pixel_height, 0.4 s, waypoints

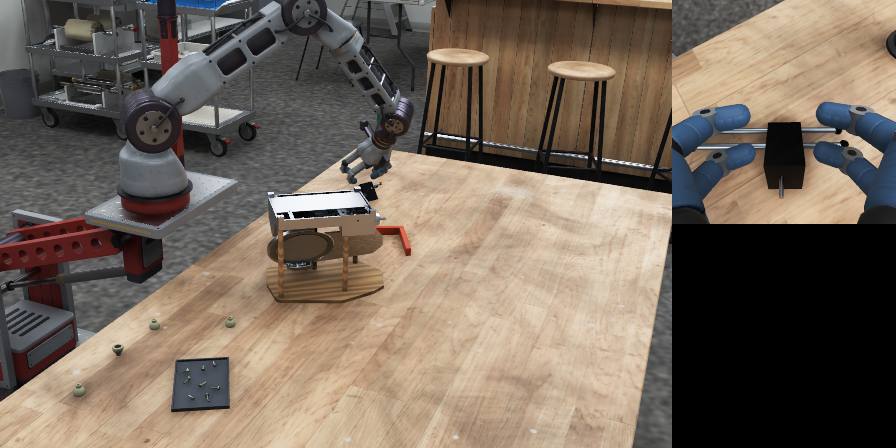R 81 769 2101, -34 81 48, 81 0 58, 49, tips 18 -33 132, 18 32 132, -18 33 132, -18 -33 132. Base. Camera 825, 1 40 92, 100 -2 0

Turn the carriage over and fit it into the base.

R358176050453500467501t500500500i500500500m500500500r500500500
